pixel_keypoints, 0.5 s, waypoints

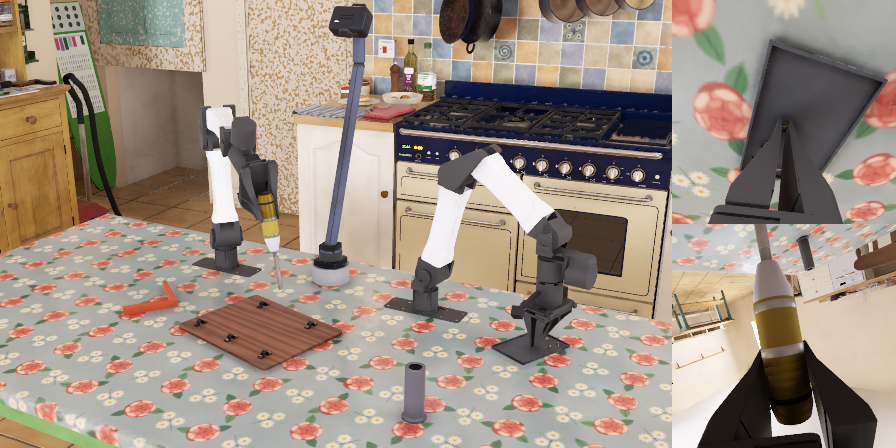R -150 -17 1818, 41 60 -69, 91 -22 36, 36. L 433 263 1788, 4 94 35, -64 -24 73, 6. Camera 1600, -1 -95 -32

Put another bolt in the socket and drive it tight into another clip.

R414441500422490501442484499 L697604501688675504703684498
